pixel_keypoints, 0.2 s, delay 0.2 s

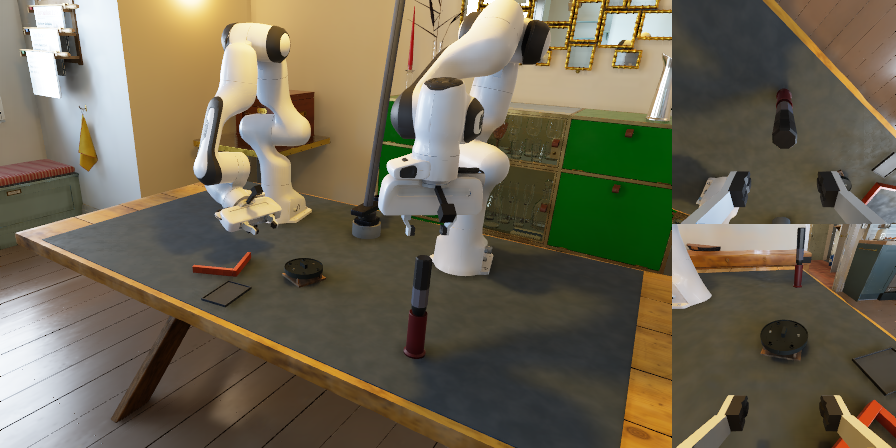R -217 10 1459, 68 56 -48, -68 24 -69, 60. L 182 10 960, -3 94 35, -99 1 -12, 56. Camera 633, 3 -94 -35

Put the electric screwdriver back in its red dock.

done
